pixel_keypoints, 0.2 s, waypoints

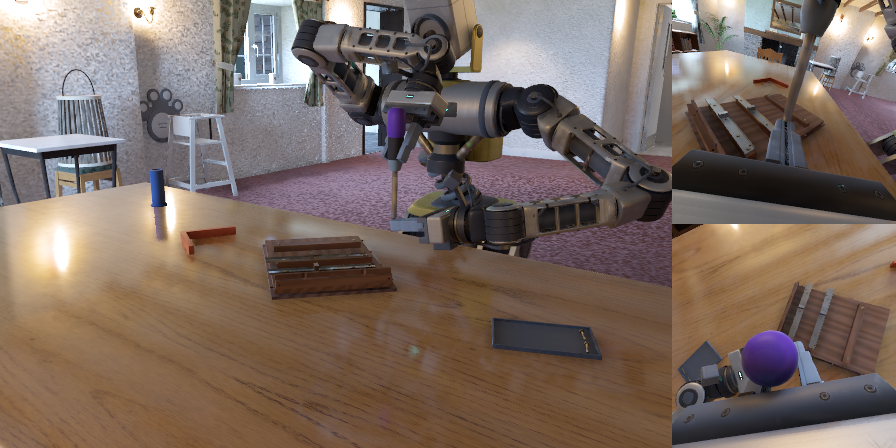R 111 -130 1064, -39 91 -11, -66 -19 72, 29. L 119 1 1092, -79 1 62, 60 -20 77, 2. Base. Camera 1151, 0 -97 -26

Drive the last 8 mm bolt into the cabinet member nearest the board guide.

R582310500563396511555395491 L618495499563494497559496501 B500500500
